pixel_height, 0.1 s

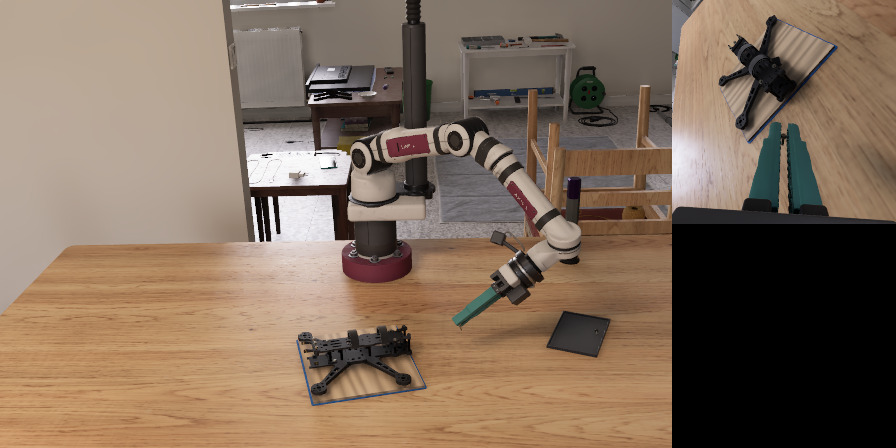R 196 749 1293, -78 62 -3, 44 59 68, 6. Camera 830, -2 38 92, 100 6 0

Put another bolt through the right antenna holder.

R436318084534483521494
